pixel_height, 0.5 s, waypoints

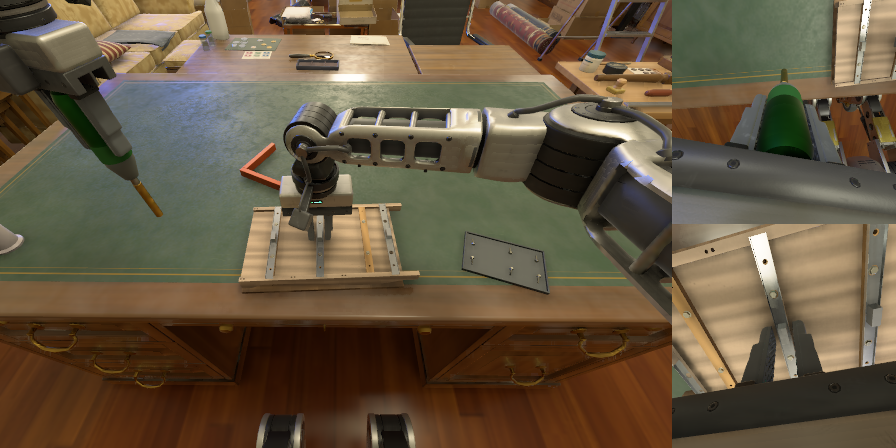R -31 409 322, 0 100 1, -100 0 -4, 20. L -287 197 300, 0 100 0, 95 0 -31, 38. Base. Head 0 50. Camera 459, 0 77 64, 100 0 0

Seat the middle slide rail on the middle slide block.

R317215100500500500516 L102139264500500500462
